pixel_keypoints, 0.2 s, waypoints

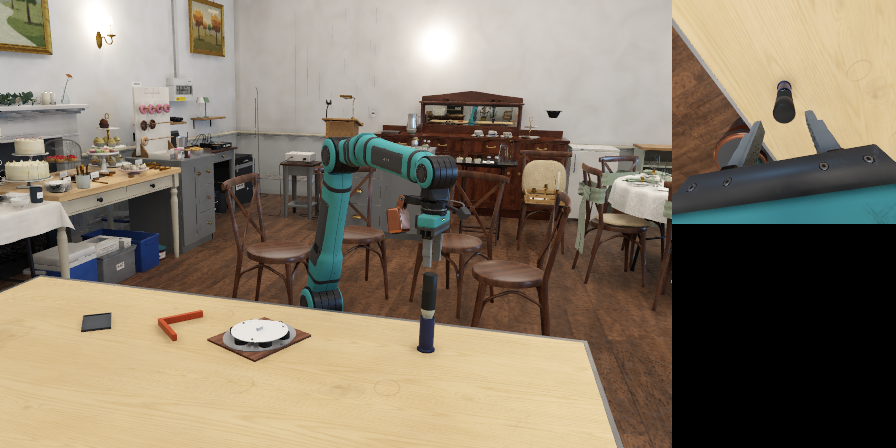R 246 90 1484, -1 97 22, -50 19 -85, 58. Base. Camera 671, 2 -97 -23

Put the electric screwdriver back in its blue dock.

done
